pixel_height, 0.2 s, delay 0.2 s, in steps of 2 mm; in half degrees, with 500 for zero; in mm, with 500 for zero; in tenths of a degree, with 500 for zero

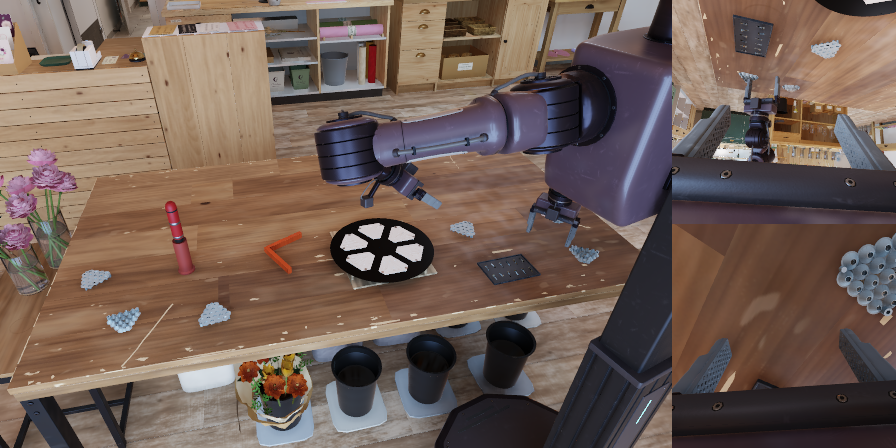R 630 830 1115, 0 100 0, 77 0 -64, 104. L 211 602 987, 69 64 34, -44 0 90, 100. Base. Camera 1644, -1 58 82, 100 1 0

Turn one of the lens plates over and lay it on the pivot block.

R548234407500500500500 L422192521500500500500 B500500389
